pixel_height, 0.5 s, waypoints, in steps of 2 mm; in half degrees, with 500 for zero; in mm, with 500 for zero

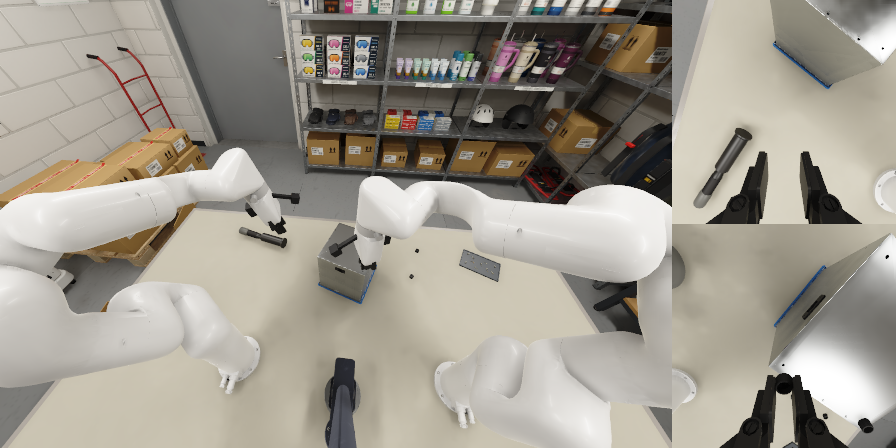R 88 561 377, 0 100 0, -25 0 97, 15. L -194 558 522, 25 97 6, 22 0 -98, 30. Camera 1568, 0 73 68, 100 0 0

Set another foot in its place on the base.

R364264492500500500494 L278223505500500499500
